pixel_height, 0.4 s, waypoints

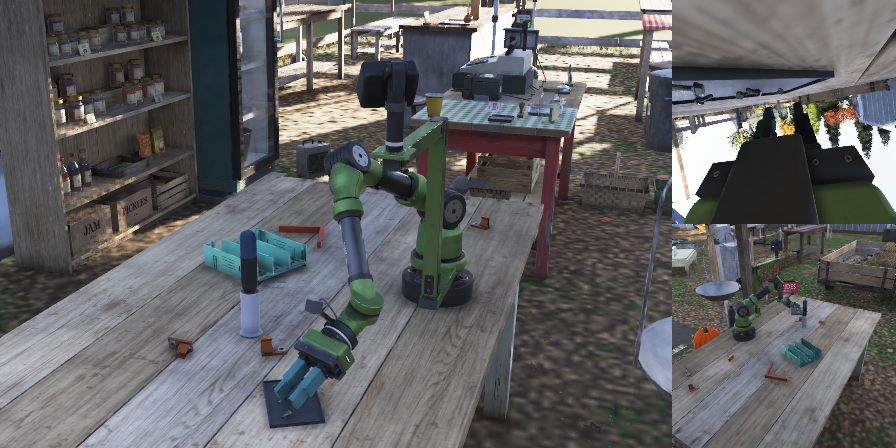R -76 728 1190, -61 48 -63, 72 1 -70, 28. Camera 771, 0 33 94, 100 -1 0

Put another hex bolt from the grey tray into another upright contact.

R289401029500500500487
